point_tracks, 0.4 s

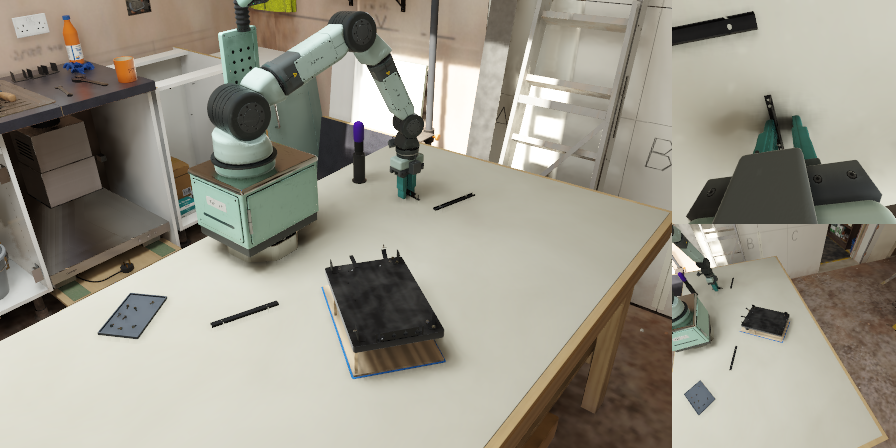R 215 -97 1812, 4 87 50, -81 31 -49, 24. Camera 838, -3 -87 -50
0: (406.1, 155.2, 1.753)
1: (410.6, 189.3, 1.823)
2: (399.7, 193.5, 1.802)

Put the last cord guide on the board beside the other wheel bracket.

0: (407.6, 154.0, 1.755)
1: (410.5, 188.6, 1.823)
2: (402.6, 191.6, 1.807)
